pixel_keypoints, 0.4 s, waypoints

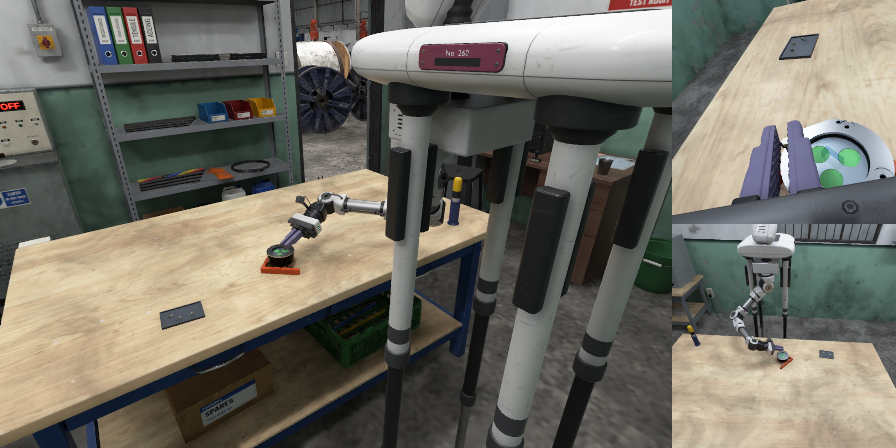R -164 65 1253, -60 63 -49, -75 -24 61, 8. Base. Camera 678, -2 -91 -42

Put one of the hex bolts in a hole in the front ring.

R470498496449533499445530494
